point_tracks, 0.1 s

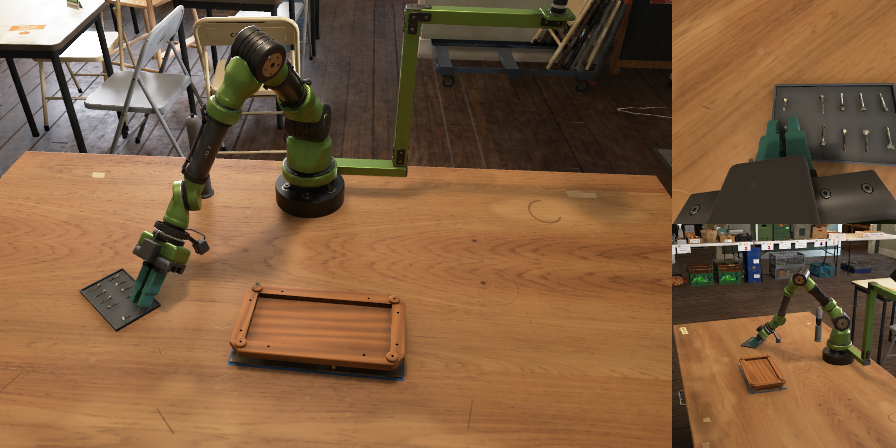R -377 145 1117, -40 92 -3, -83 -35 43, 10. Camera 830, 1 -79 -61
0: (166.0, 240.9, 1.121)
1: (146.3, 300.8, 1.111)
2: (135.6, 294.6, 1.124)

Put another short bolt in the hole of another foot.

0: (166.2, 241.8, 1.122)
1: (146.5, 301.6, 1.112)
2: (135.8, 295.4, 1.125)
